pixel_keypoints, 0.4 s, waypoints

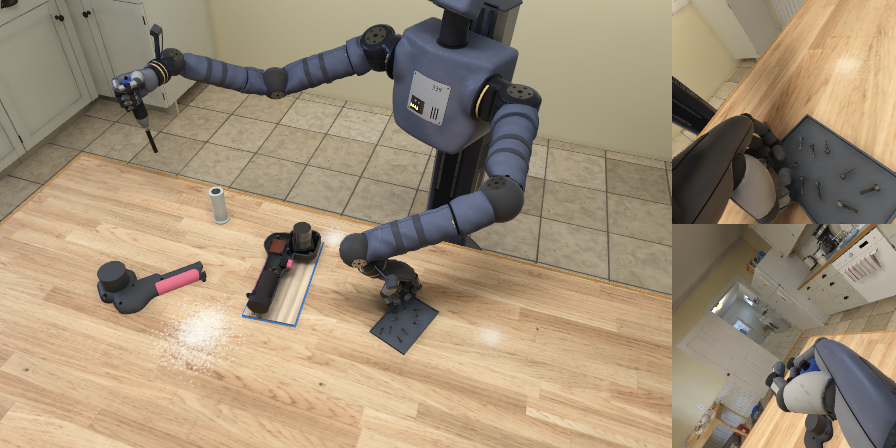R -499 -297 1244, 23 69 -69, -97 16 -17, 0, tips 37 64 103, 20 39 69, 5 37 69, -9 34 68, -23 32 67. L 155 187 1233, 8 82 57, -86 34 -38, 3, tips 17 -34 106, 19 -60 108, 6 -43 74, -10 -40 66, -21 -39 59. Base. Camera 1016, 0 -71 -70

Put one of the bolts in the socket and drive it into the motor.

R294276499296312499287314499t497510494i500505482m499506481r499506478l501506478 L564567514559628512569621513t501500500i500500500m500500500r500500500l500500500 B500500500
